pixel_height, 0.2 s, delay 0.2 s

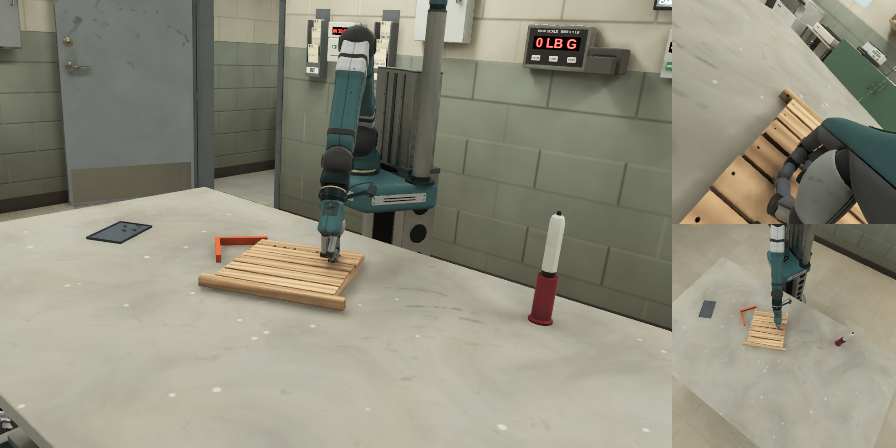R 21 473 1252, 6 100 -1, -23 1 -97, 0, tips 18 40 106, 19 53 108, 7 44 70. Base. Camera 501, 2 29 96, 100 -6 0

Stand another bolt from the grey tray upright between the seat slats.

R332261028500500500504t500494500i499507500m500500502 B500500500
